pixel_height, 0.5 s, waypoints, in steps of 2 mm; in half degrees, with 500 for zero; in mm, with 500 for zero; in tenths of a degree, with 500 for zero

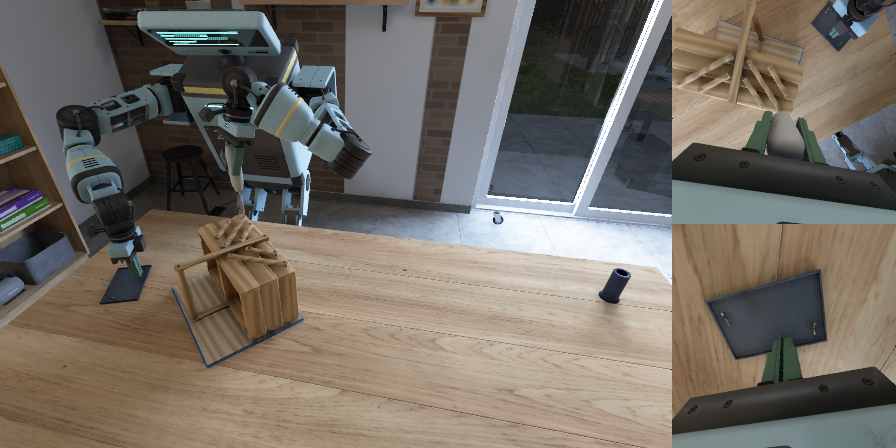R -570 675 796, 0 100 0, -15 0 99, 2. L -265 382 856, -20 97 -14, -61 -1 80, 33. Base. Camera 1468, 0 54 84, 100 0 0

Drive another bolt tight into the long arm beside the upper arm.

R136271397500501500502 L232168541500500499467 B500500500
